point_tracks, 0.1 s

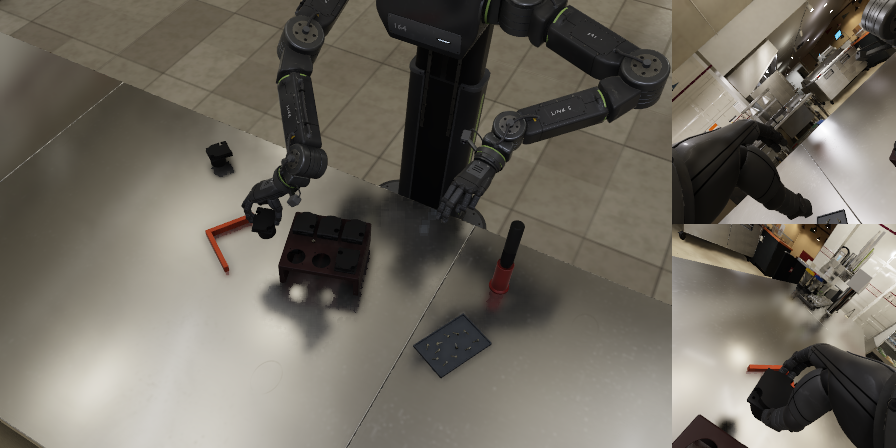R -163 -11 1539, -2 72 69, -98 -16 14, 45, tips 14 12 105, 19 69 105, 5 69 105, -8 36 47, -18 35 43. L 236 -25 1379, -31 86 41, 54 -20 82, 69, tips 13 2 105, 20 -80 105, 6 -80 106, -8 -34 55, -18 -33 50. Base. Camera 1326, 0 -65 -76
0: (260.6, 177.7, 1.456)
1: (277.3, 220.2, 1.534)
2: (250.0, 215.8, 1.543)
3: (0.014, 0.012, 0.105)
4: (0.019, 0.069, 0.105)
5: (0.005, 0.069, 0.105)
6: (-0.008, 0.036, 0.047)
7: (-0.018, 0.035, 0.043)
10: (473.5, 158.3, 1.330)
11: (458.8, 207.0, 1.416)
12: (441.6, 215.1, 1.343)
13: (0.013, 0.002, 0.105)
14: (0.020, -0.080, 0.105)
15: (0.006, -0.080, 0.106)
16: (-0.008, -0.034, 0.055)
17: (-0.018, -0.033, 0.050)
base: (0.000, 0.000, 0.000)

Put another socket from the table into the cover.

0: (260.4, 177.7, 1.456)
1: (274.0, 219.7, 1.535)
2: (252.9, 216.2, 1.542)
3: (0.014, 0.027, 0.103)
4: (0.019, 0.061, 0.105)
5: (0.006, 0.062, 0.103)
10: (473.2, 158.4, 1.330)
11: (458.6, 207.0, 1.416)
12: (441.3, 215.2, 1.343)
13: (0.012, 0.001, 0.105)
17: (-0.018, -0.033, 0.049)
base: (0.000, 0.032, 0.000)
